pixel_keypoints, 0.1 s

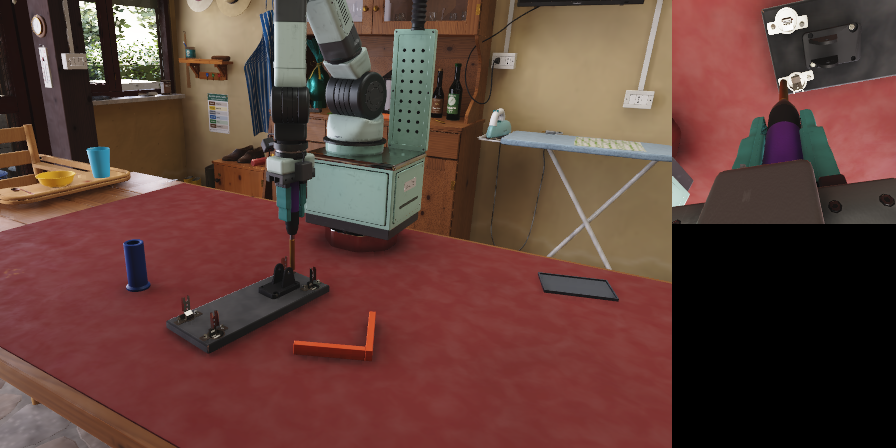R -94 -24 1044, -2 94 33, -64 24 -73, 30. Camera 1240, 2 -94 -33

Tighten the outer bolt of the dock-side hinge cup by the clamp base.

R454397501458479490452483511
